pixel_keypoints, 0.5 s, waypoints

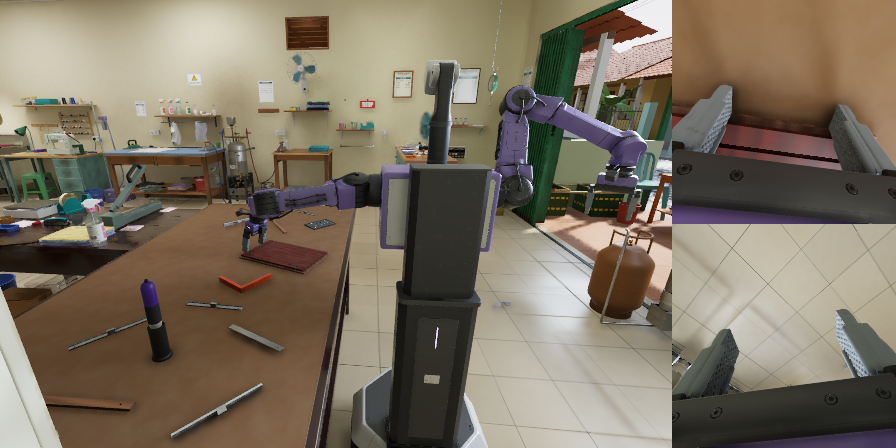R 875 -36 1050, 0 94 33, -77 -21 60, 94. L -369 95 1456, -22 88 43, 46 -29 84, 94. Base. Camera 581, 0 -95 -33

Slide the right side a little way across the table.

R779427500 L419487494425517494407530493 B500500499
